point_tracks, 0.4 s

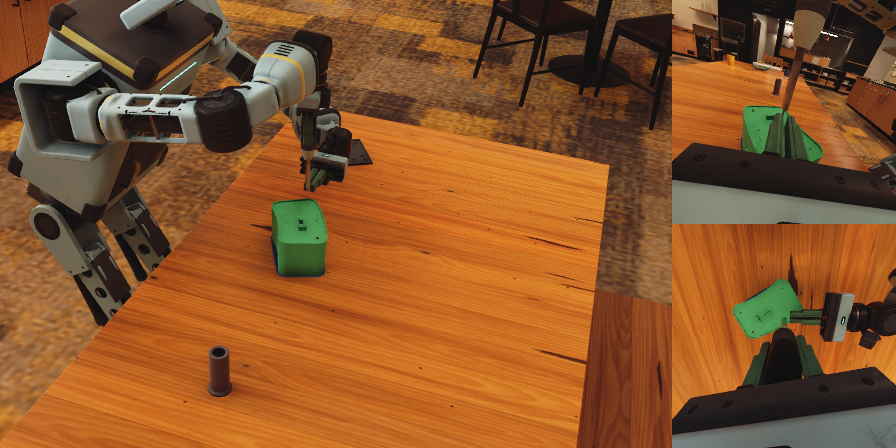R -61 -201 1873, -5 83 56, 9 -55 83, 34. L -61 -92 1977, -32 54 -78, -95 -22 24, 5. Base. Camera 1923, 6 -83 -55
0: (309.5, 85.6, 1.806)
1: (306.6, 139.9, 1.851)
2: (309.5, 129.0, 1.895)
10: (326.1, 160.2, 2.070)
11: (304.6, 183.4, 1.980)
12: (314.4, 185.6, 1.974)
base: (0.000, 0.000, 0.000)

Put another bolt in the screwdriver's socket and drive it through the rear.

0: (301.0, 83.6, 1.809)
1: (299.0, 134.5, 1.867)
2: (300.1, 130.5, 1.884)
10: (348.5, 145.5, 2.121)
11: (314.0, 167.1, 2.062)
12: (322.9, 171.2, 2.048)
